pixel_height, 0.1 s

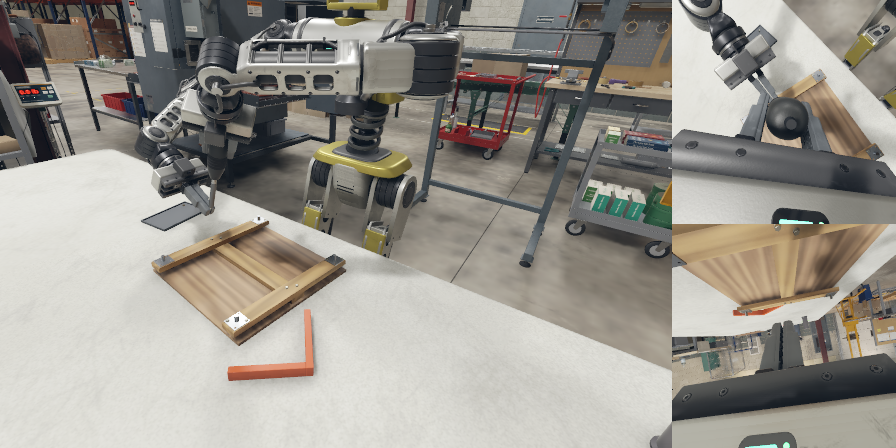R -271 354 692, 69 54 -49, 58 0 82, 2. L -218 207 658, -28 75 60, 96 26 13, 36. Base. Camera 481, 2 48 88, 100 -4 0

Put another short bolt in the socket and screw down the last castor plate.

R206207129500500500498 L217148274504489498490 B500500500
